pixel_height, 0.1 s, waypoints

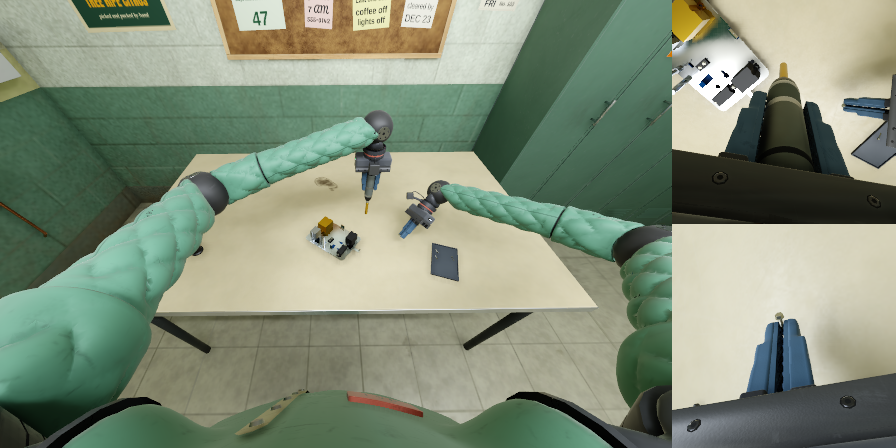R 262 686 563, -59 69 -42, -23 35 91, 2. L 115 495 626, 0 100 0, 100 0 1, 30. Base. Head -1 47. Camera 733, 0 74 67, 100 0 0

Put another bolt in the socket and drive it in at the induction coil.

R371219067498478582503 L368185238500500500471 B500500500 E497501
